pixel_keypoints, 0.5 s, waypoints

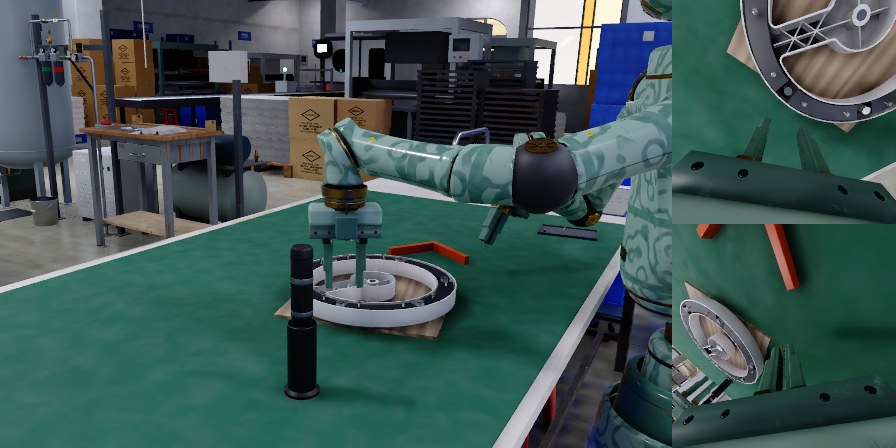R 322 28 1251, -45 89 -8, 81 45 38, 6. L 13 88 941, -1 97 24, 100 -1 6, 38. Base. Camera 417, 1 -97 -25

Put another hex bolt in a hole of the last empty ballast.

R664453425626525445631528451 B500500500
